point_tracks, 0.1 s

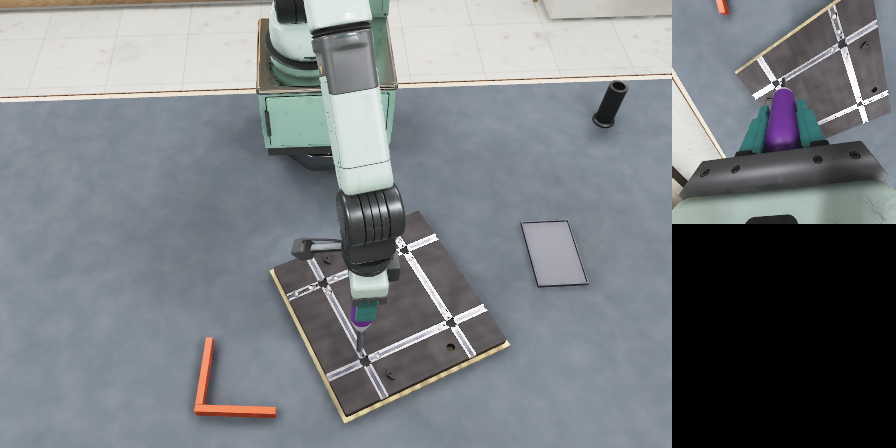R 42 117 1001, 0 58 81, -9 -81 58, 34. Camera 1071, 0 -58 -81
0: (365.7, 257.5, 0.904)
1: (364.7, 316.6, 0.985)
2: (360.6, 285.0, 1.017)

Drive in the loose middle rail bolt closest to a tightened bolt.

0: (365.8, 257.9, 0.905)
1: (364.3, 314.1, 0.989)
2: (360.9, 288.2, 1.015)
